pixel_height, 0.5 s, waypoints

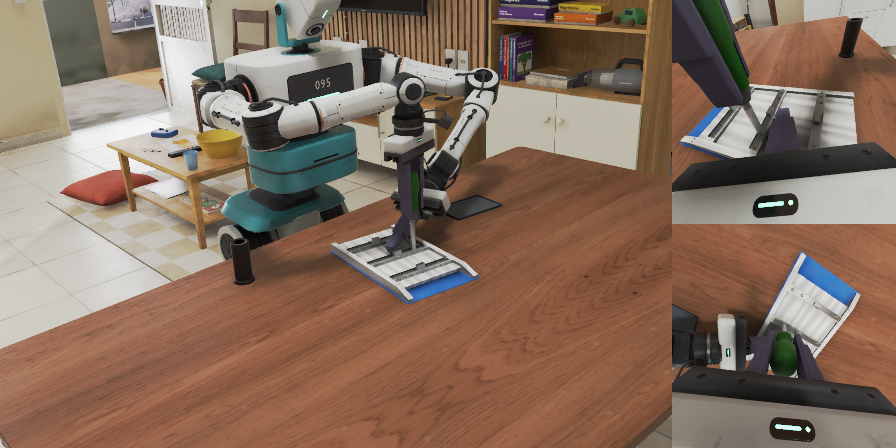R 124 595 1494, 1 100 -1, -61 0 -79, 35. L 76 693 1501, -54 46 -70, -79 1 61, 0. Base. Camera 722, -3 39 92, 100 7 0

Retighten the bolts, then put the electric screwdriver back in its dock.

R411203130500500500465 L392247025501500500500 B500500500
